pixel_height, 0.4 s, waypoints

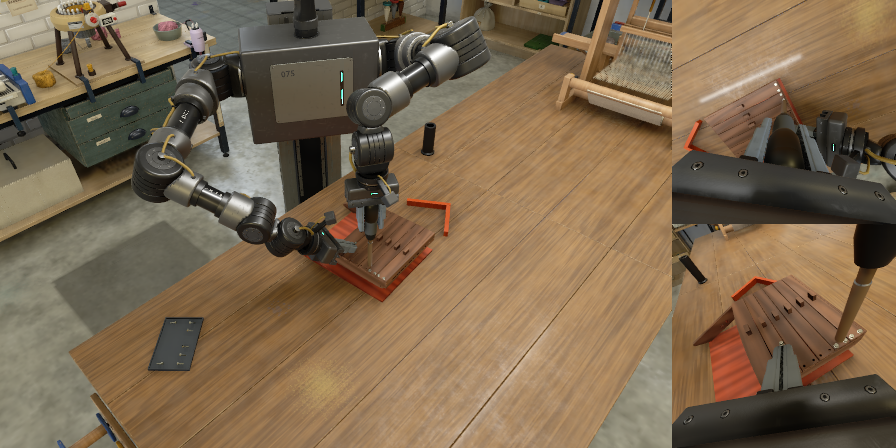R 13 906 934, 72 56 41, 49 0 -87, 2. L 59 775 875, 0 100 0, -98 0 -17, 35. Base. Camera 1008, -2 66 75, 100 3 0

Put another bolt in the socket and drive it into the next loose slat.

R343253125508516477498 L359208284500500500490 B500500500
